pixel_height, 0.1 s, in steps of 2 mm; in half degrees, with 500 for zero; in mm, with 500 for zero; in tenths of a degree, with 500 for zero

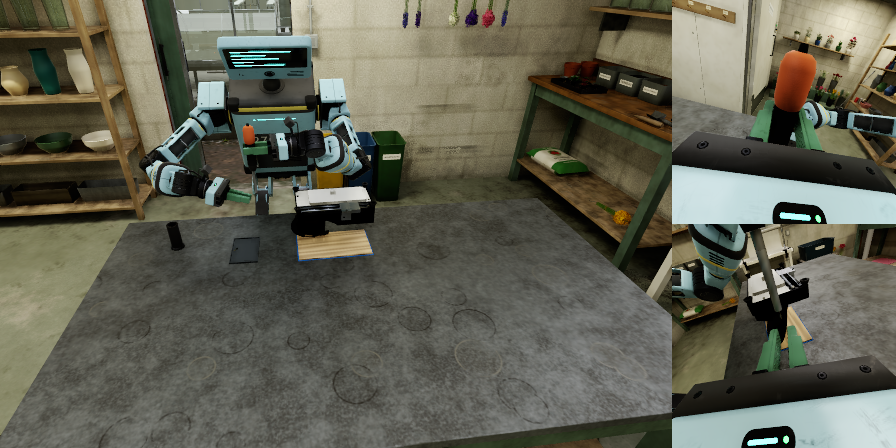R -297 629 1143, 97 23 -5, -5 0 -100, 12. L -274 454 1139, -98 0 -21, -21 -1 98, 29. Base. Camera 1593, 0 54 84, 100 0 0

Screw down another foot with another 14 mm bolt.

R246197481499500500500 L246148570500500500471 B500500500
